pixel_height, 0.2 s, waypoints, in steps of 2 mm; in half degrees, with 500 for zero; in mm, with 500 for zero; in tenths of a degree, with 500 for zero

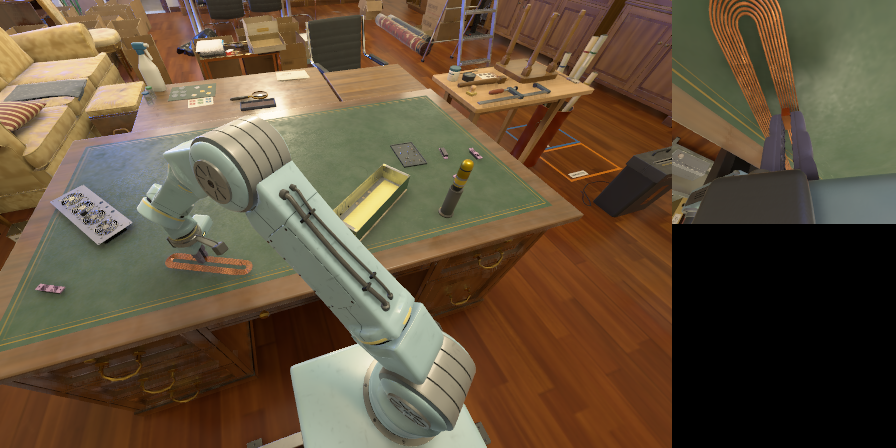R -355 603 395, 0 100 0, 12 0 99, 7. Base. Camera 1413, 0 76 65, 100 0 0

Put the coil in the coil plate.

R220248408499524499493 B500500500
